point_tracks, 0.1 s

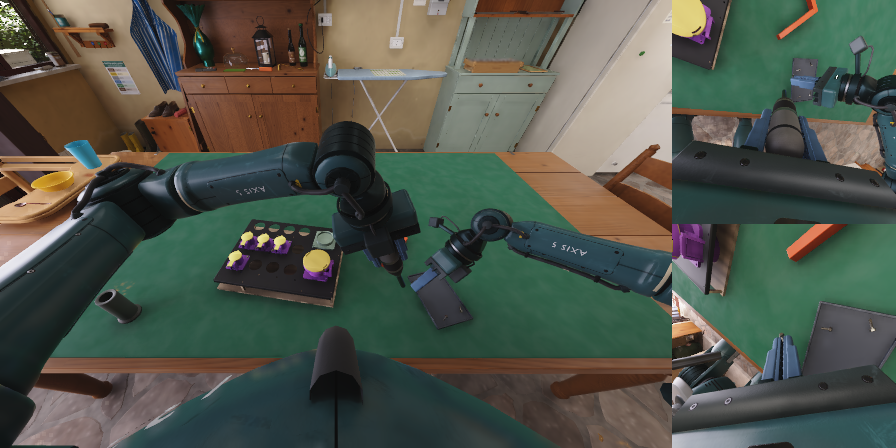R 198 147 541, -51 70 50, 68 -4 73, 2. L 91 55 385, 39 58 71, 92 -31 -25, 35. Base. Head 0 44. Camera 541, 0 -72 -70
0: (455.8, 252.6, 0.480)
1: (415.2, 285.2, 0.532)
2: (418.9, 283.0, 0.549)
10: (368.3, 211.6, 0.299)
11: (404.1, 250.2, 0.378)
12: (372.8, 259.1, 0.392)
base: (0.000, 0.000, 0.000)
head: (0.001, 0.769)

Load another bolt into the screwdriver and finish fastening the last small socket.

0: (457.1, 254.2, 0.477)
1: (415.6, 287.3, 0.525)
2: (417.1, 283.8, 0.542)
10: (369.9, 213.5, 0.303)
11: (402.4, 252.1, 0.383)
12: (376.8, 259.3, 0.394)
